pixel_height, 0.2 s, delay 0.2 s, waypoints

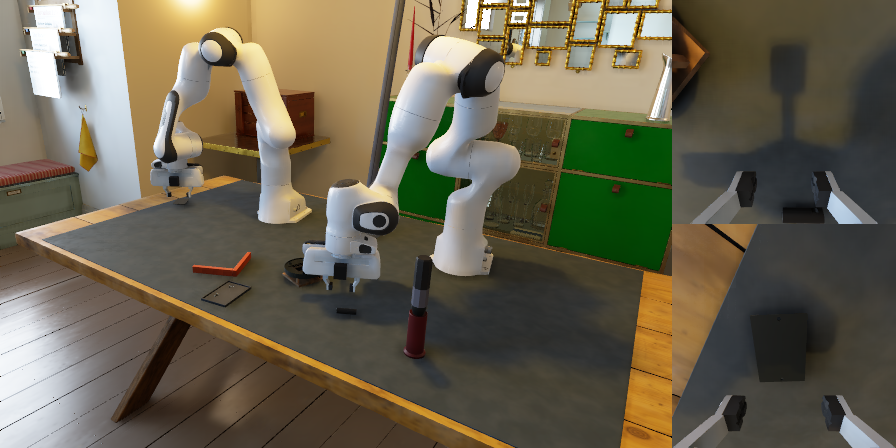R -611 579 1838, 0 100 0, 100 0 0, 64. L 28 601 1134, -1 100 0, 99 1 -10, 46. Camera 633, 1 35 94, 100 -3 0

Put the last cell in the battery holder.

R178193054500500500499 L342290032500501500512
